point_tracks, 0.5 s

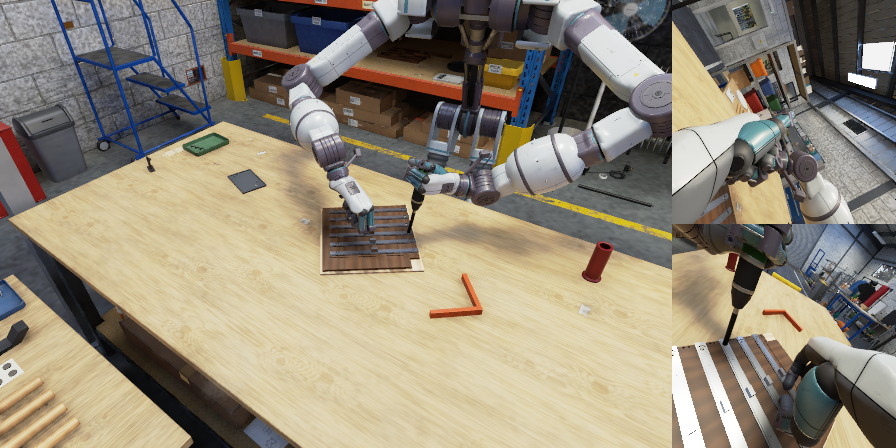R 67 18 1278, 3 80 60, 54 49 -68, 1, tips 24 43 133, 27 74 135, 8 54 93. L 184 -170 1218, -81 -48 33, 56 -49 66, 0, tips 83 -118 99, 31 -43 81, 7 -40 75. Base. Camera 844, -3 -80 -60
0: (357.7, 195.2, 1.206)
1: (355.7, 227.5, 1.285)
2: (359.7, 230.9, 1.270)
3: (0.024, 0.043, 0.133)
4: (0.027, 0.074, 0.135)
5: (0.008, 0.054, 0.093)
10: (437.4, 182.2, 1.179)
11: (401.4, 161.6, 1.225)
12: (398.2, 164.4, 1.211)
13: (0.083, -0.118, 0.099)
14: (0.031, -0.043, 0.081)
15: (0.007, -0.040, 0.075)
base: (0.000, 0.000, 0.000)

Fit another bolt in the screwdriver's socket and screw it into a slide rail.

0: (357.8, 195.3, 1.206)
1: (355.7, 227.5, 1.285)
2: (359.6, 230.9, 1.271)
4: (0.027, 0.073, 0.135)
10: (436.9, 183.3, 1.182)
11: (401.0, 163.0, 1.228)
12: (397.7, 165.8, 1.215)
14: (0.031, -0.044, 0.078)
15: (0.008, -0.044, 0.071)
